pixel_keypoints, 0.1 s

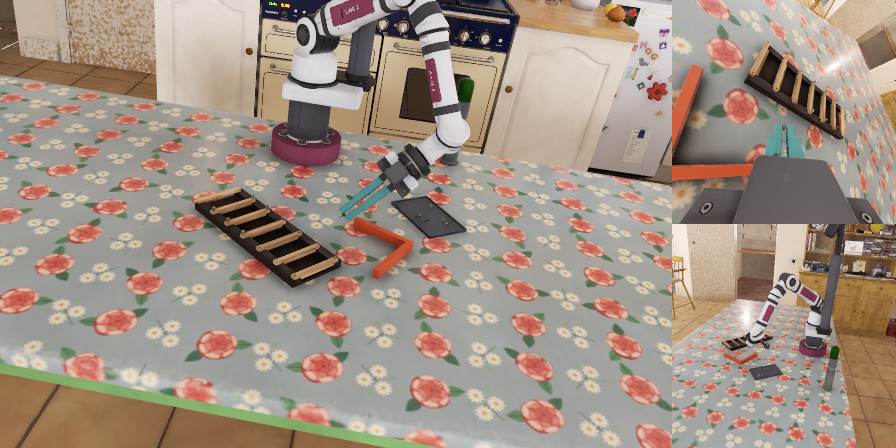R 24 -23 1186, -80 60 7, -59 -80 10, 6. Camera 644, 12 -85 -51

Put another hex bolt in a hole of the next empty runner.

R554428480505488488500476493
